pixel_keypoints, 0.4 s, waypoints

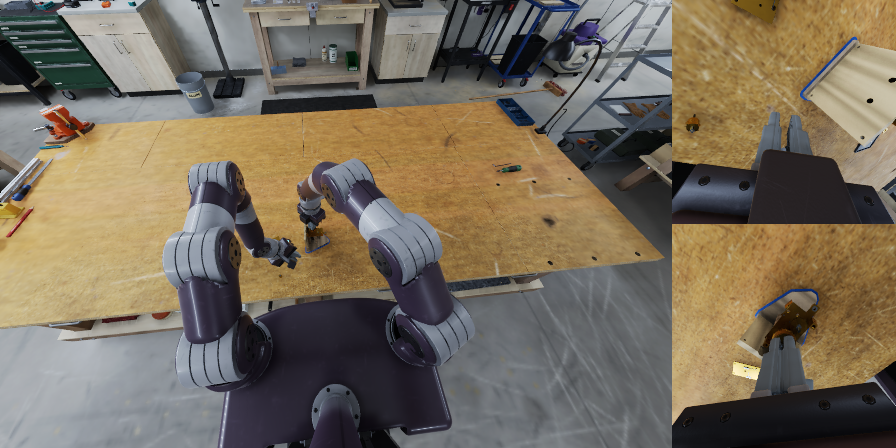R -94 5 889, -5 50 86, 79 55 -27, 3. L -160 129 889, 37 29 88, 69 -73 -4, 12. Base. Camera 877, 0 -54 -84

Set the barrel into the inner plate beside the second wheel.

R474470481474495482477498485 L441539500462543500456551500 B500500500
